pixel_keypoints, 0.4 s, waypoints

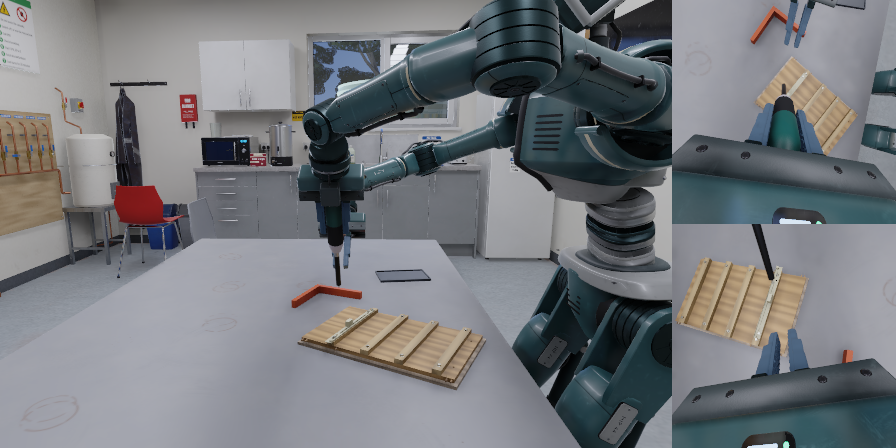R 11 89 1003, -5 89 -46, -100 -1 8, 13. L -2 4 809, 5 78 62, 100 -1 -8, 30. Base. Camera 404, -1 -98 -19

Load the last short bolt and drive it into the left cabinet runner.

R508483548513547551499547550 L498412564504506510494507508 B500500500
